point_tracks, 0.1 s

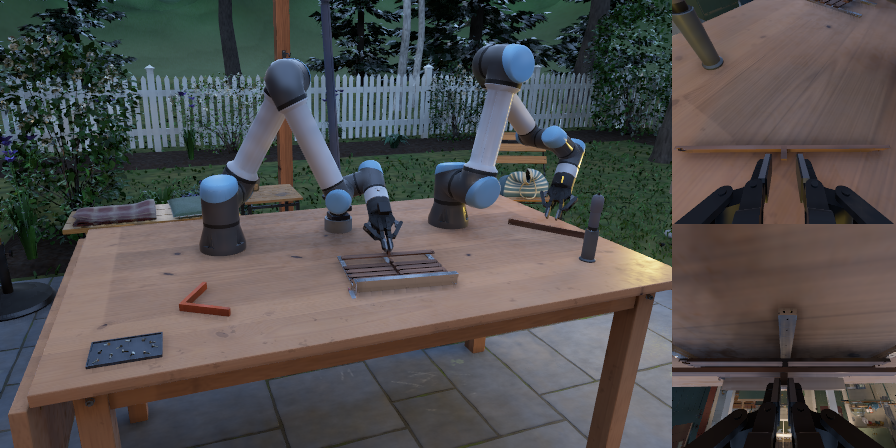R 155 59 1538, 15 86 -49, 98 -6 19, 7. L 792 -41 1836, -39 89 -24, -81 -20 55, 26. Camera 612, 1 -95 -32
0: (378.4, 209.3, 1.597)
1: (381.7, 242.8, 1.535)
2: (390.1, 242.2, 1.540)
10: (561.6, 183.1, 1.865)
11: (545.8, 210.6, 1.849)
12: (558.9, 213.0, 1.824)

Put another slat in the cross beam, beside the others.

0: (378.8, 210.2, 1.598)
1: (383.1, 243.6, 1.537)
2: (389.4, 243.2, 1.541)
